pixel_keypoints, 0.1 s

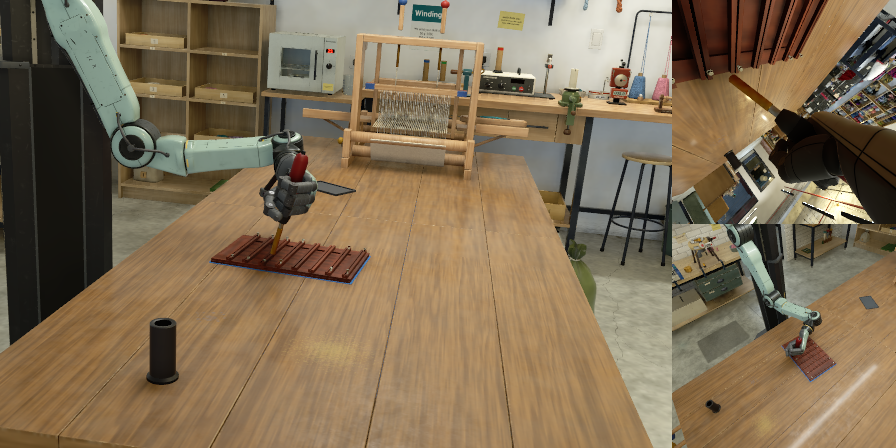R -135 -42 1554, -51 21 -84, 79 51 -35, 0, tips 44 78 122, 27 50 78, 7 49 78, -13 43 74. Base. Camera 566, 7 -96 -28

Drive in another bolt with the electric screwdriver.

R460446501427464499435470499t498507495i500504488m500502494r500507489 B500500500
